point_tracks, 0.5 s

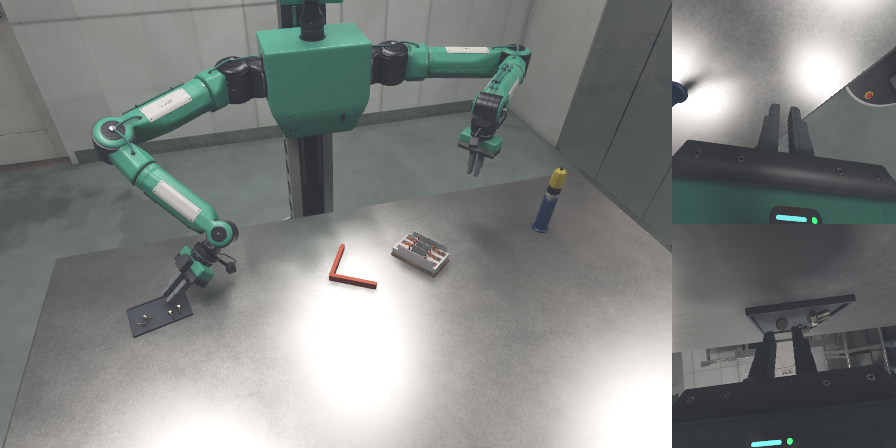R -427 183 1191, -65 76 0, 60 52 -61, 20. L 414 -160 1395, 0 76 65, -77 -42 49, 11. Base. Camera 943, -1 -76 -65
0: (199.4, 258.7, 1.192)
1: (165.9, 289.5, 1.203)
2: (171.9, 298.9, 1.179)
10: (480.7, 134.6, 1.316)
11: (468.0, 167.9, 1.402)
12: (477.3, 171.6, 1.387)
base: (0.000, 0.000, 0.000)

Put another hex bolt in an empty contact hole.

0: (199.8, 262.0, 1.198)
1: (166.5, 292.6, 1.209)
2: (172.5, 302.0, 1.185)
10: (480.7, 134.5, 1.316)
11: (467.9, 167.8, 1.402)
12: (477.2, 171.6, 1.387)
